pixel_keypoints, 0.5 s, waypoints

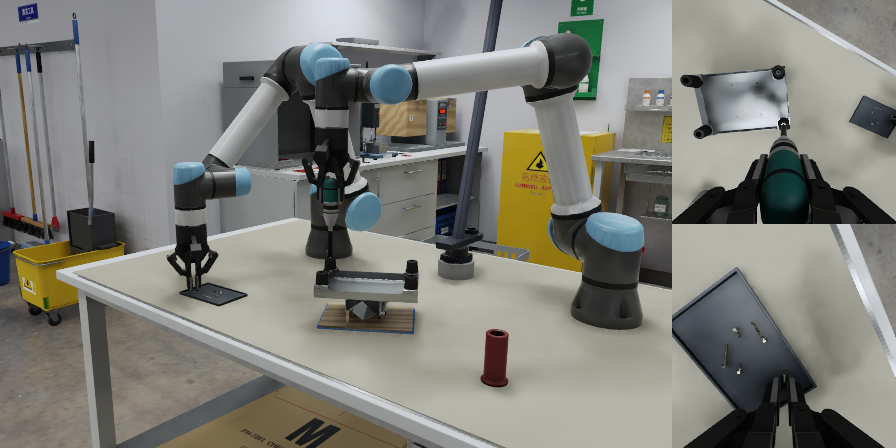R -361 143 1506, -1 98 22, -94 7 -33, 8. L -12 -71 1360, -1 98 22, -97 -6 23, 35. Camera 503, 0 -98 -22

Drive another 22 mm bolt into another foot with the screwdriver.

R356517501365585502350586500 L494377501484454500503456502
